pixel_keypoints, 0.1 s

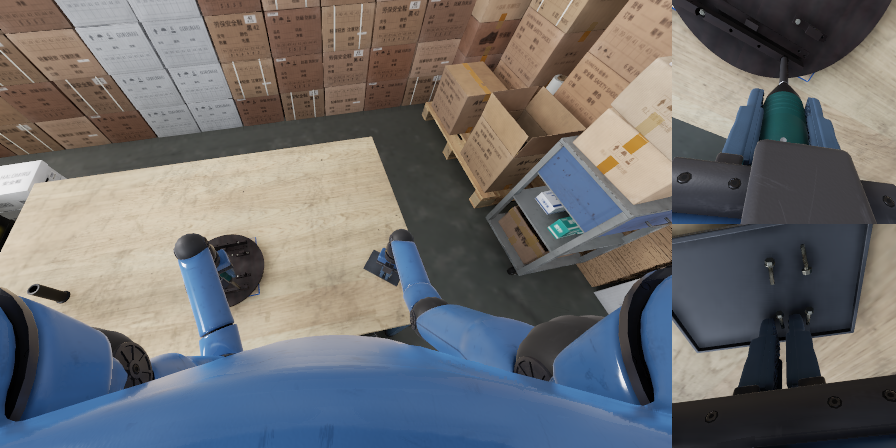R 193 198 1010, -10 65 76, 88 41 -24, 11. L -363 171 839, 0 50 87, 86 -45 25, 36. Base. Camera 993, 0 -50 -87

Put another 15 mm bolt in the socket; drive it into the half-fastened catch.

R556548500545571499550575501 L375557504396572502383583505 B500500500
